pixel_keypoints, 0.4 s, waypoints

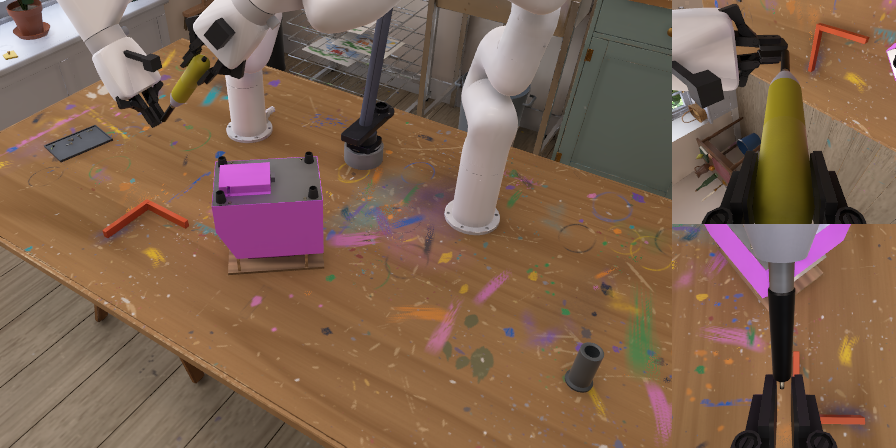R -374 -227 1252, 47 82 31, -54 55 -63, 9. L -241 -283 1090, -66 49 57, 67 72 16, 33. Camera 928, 1 -75 -66

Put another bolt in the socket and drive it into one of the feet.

R272267544310337543295349548 L398151446374247446364236452
